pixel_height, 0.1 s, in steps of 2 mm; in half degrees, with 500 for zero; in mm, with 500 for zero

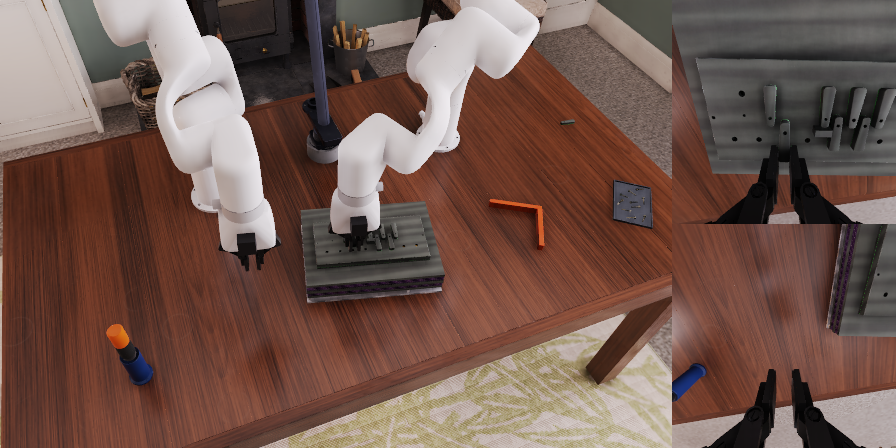R -162 899 655, -1 100 -1, 99 1 12, 16. L 45 971 758, 0 100 -1, 99 0 12, 11. Camera 1861, 0 77 64, 100 -1 0

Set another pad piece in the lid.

R251257481500500500500 L353240443500500500489
